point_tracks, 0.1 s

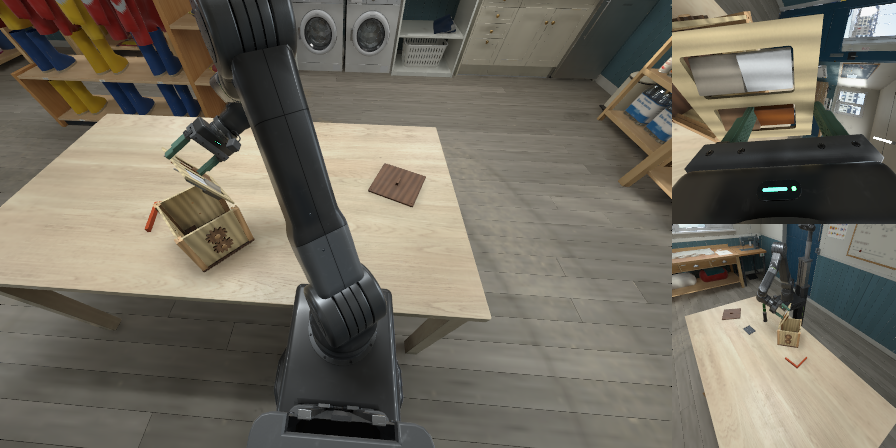R -404 -164 669, -78 62 10, -36 -30 -88, 83. Base. Camera 742, 0 -59 -81
0: (218.0, 133.3, 0.656)
1: (201.4, 171.6, 0.714)
2: (167.4, 151.8, 0.623)
base: (0.000, 0.000, 0.000)

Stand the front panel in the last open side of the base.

0: (218.2, 134.5, 0.659)
1: (199.4, 171.3, 0.710)
2: (170.9, 154.7, 0.634)
